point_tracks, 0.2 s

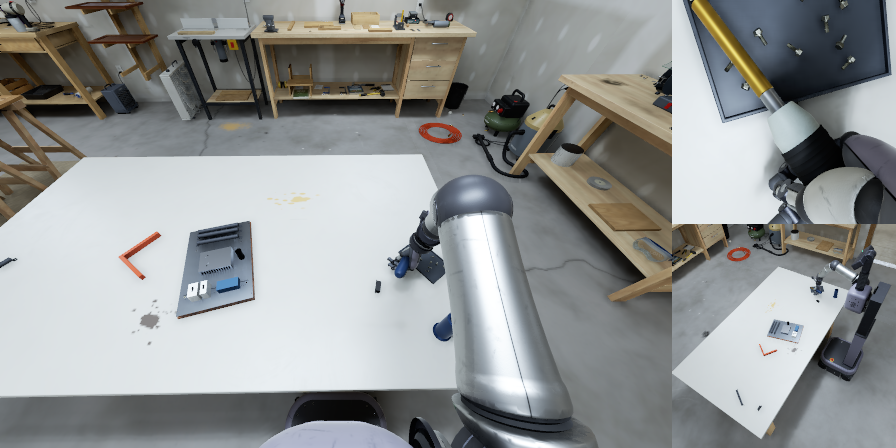R 177 112 736, -74 19 64, 47 83 30, 0, tips 14 55 98, 18 60 104, 4 32 101, -10 43 100. Base. Head 0 50. Camera 1432, 0 -65 -76
0: (428.4, 254.4, 0.659)
1: (389.4, 255.6, 0.733)
2: (391.9, 260.6, 0.739)
3: (0.014, 0.055, 0.098)
4: (0.018, 0.060, 0.104)
5: (0.004, 0.032, 0.101)
6: (-0.010, 0.043, 0.100)
base: (0.000, 0.000, 0.000)
head: (-0.001, 0.866)

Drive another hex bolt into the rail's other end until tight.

0: (427.7, 253.3, 0.663)
1: (389.2, 255.4, 0.738)
2: (391.8, 260.3, 0.743)
3: (0.017, 0.070, 0.089)
4: (0.018, 0.053, 0.103)
5: (0.005, 0.027, 0.098)
